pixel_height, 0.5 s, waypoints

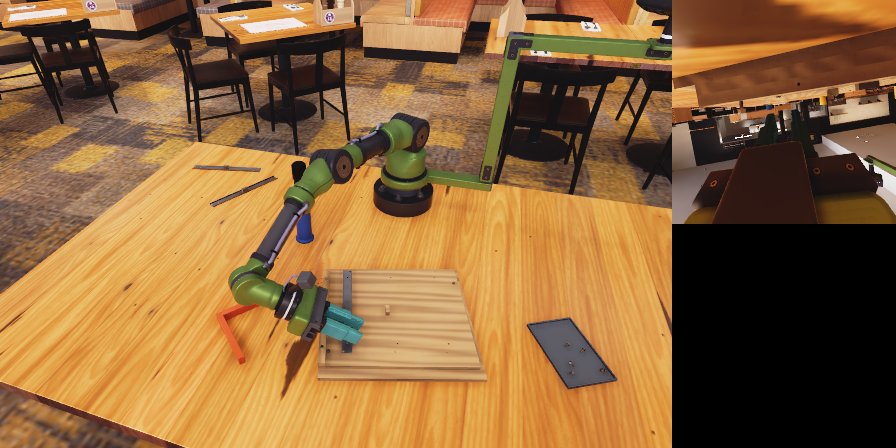R 20 661 539, 89 43 -13, 13 3 99, 22. Camera 720, -1 60 80, 100 2 0

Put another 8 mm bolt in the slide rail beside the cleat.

R406328071474452535500
